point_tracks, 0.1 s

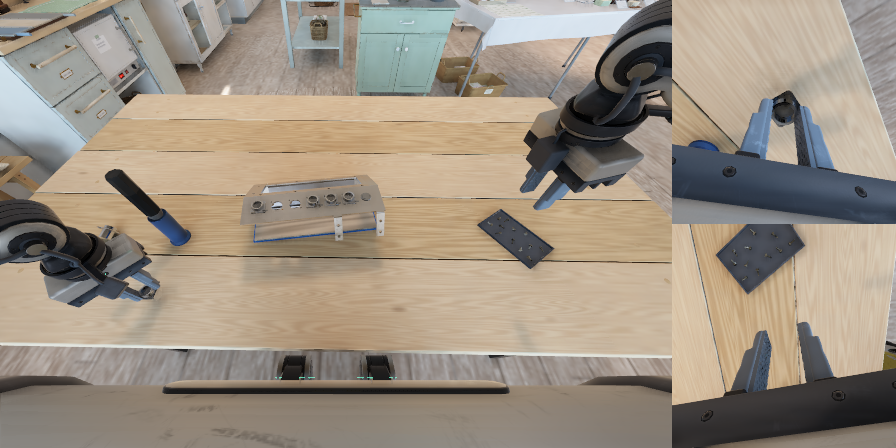R 334 -50 379, 21 53 82, 13 81 -57, 28. L -377 127 447, 0 57 82, -71 58 -40, 23. Base. Head 0 55. Camera 495, 0 -57 -82
0: (585.4, 130.6, 0.281)
1: (527.0, 182.8, 0.393)
2: (545.1, 204.2, 0.366)
10: (88.3, 261.4, 0.348)
11: (131.0, 295.8, 0.438)
12: (154.1, 280.5, 0.455)
base: (0.000, 0.000, 0.000)
head: (0.000, 0.961)

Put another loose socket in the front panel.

0: (585.3, 130.6, 0.281)
1: (526.9, 182.8, 0.393)
2: (545.0, 204.1, 0.366)
10: (81.1, 257.7, 0.338)
11: (132.9, 289.4, 0.433)
12: (143.9, 282.2, 0.441)
